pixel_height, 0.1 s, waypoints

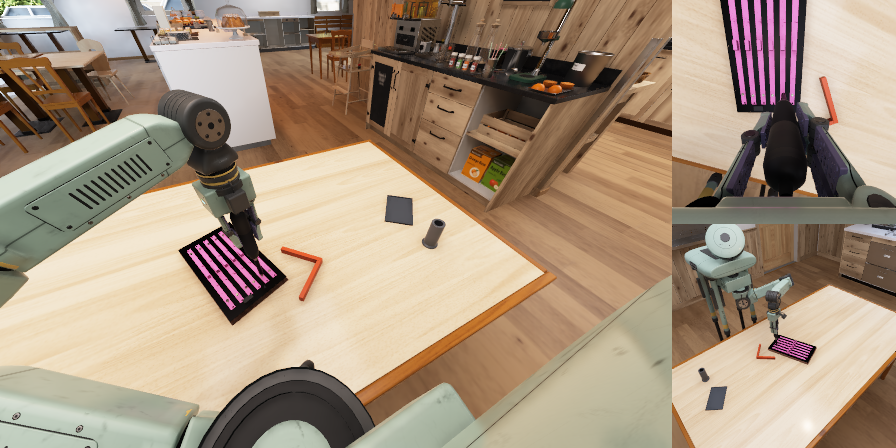R -200 367 332, -1 100 1, 68 0 73, 31. Base. Head -26 45. Camera 551, 0 71 71, 100 0 0

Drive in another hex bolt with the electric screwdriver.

R245236180501500499470 B500500500 E504500
